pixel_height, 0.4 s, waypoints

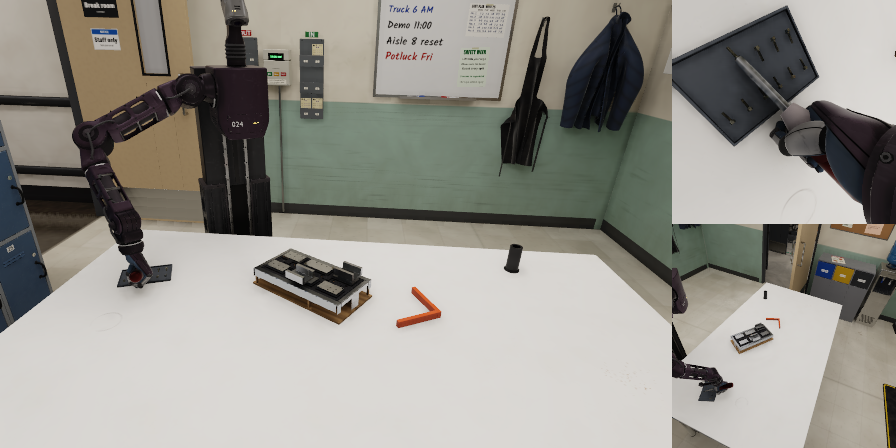R -576 661 989, -43 79 -43, 77 57 28, 0, tips 31 54 86, 16 28 62, 4 27 62, -7 23 60, -18 23 59. Base. Camera 671, 1 41 91, 100 -2 0

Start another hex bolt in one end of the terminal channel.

R127288011499504500500t498509494i501510481m500509483r499512483l498512480 B500500500
